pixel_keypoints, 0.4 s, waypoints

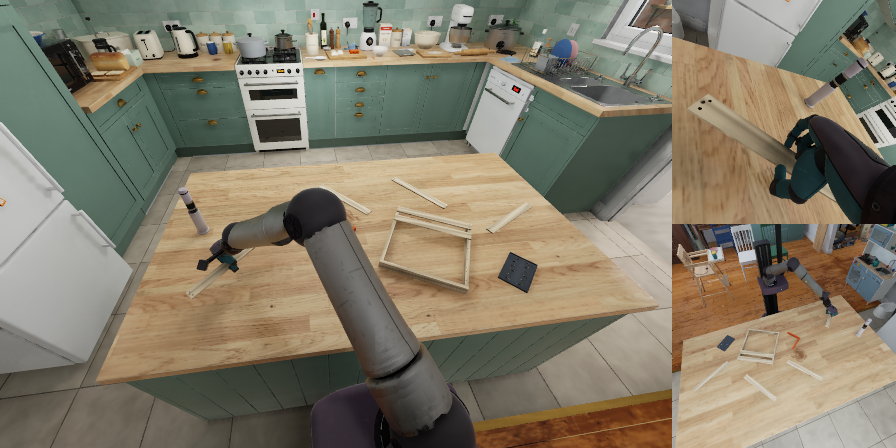R -361 139 873, 0 70 71, -81 -42 41, 16, tips 17 25 107, 18 67 108, 6 45 63, -10 43 56, -22 41 51. Base. Camera 790, 0 -71 -71

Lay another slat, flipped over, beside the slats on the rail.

R437507512444545512442540509t500511495i502488495m500500500r500500500l500500500 B500500500
